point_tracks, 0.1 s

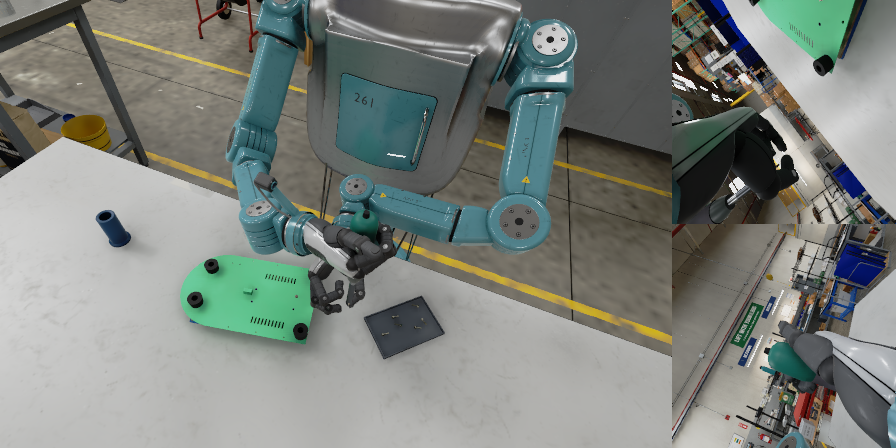R 86 0 453, 90 -40 -18, 25 79 -56, 0, tips 65 96 78, 21 38 85, 4 32 68. L 18 147 606, 37 83 -42, 92 -29 24, 1, tips 18 -35 107, 18 -59 108, 7 -43 73. Base. Camera 1490, 7 -63 -77
0: (318.4, 259.9, 0.474)
1: (400.4, 216.9, 0.459)
2: (406.0, 229.4, 0.447)
3: (0.065, 0.096, 0.078)
4: (0.021, 0.038, 0.085)
5: (0.004, 0.032, 0.068)
10: (320.1, 248.9, 0.656)
11: (351.2, 308.0, 0.608)
12: (339.7, 312.4, 0.603)
13: (0.018, -0.035, 0.107)
14: (0.018, -0.059, 0.108)
15: (0.007, -0.043, 0.073)
base: (0.000, 0.000, 0.000)

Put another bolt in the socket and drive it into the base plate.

0: (314.7, 251.3, 0.466)
1: (398.5, 208.1, 0.451)
2: (404.0, 220.7, 0.440)
3: (0.064, 0.096, 0.080)
4: (0.022, 0.038, 0.074)
5: (0.005, 0.036, 0.059)
10: (318.6, 245.4, 0.664)
11: (349.9, 303.2, 0.617)
12: (337.5, 307.9, 0.612)
13: (0.018, -0.034, 0.107)
14: (0.018, -0.060, 0.108)
15: (0.006, -0.043, 0.073)
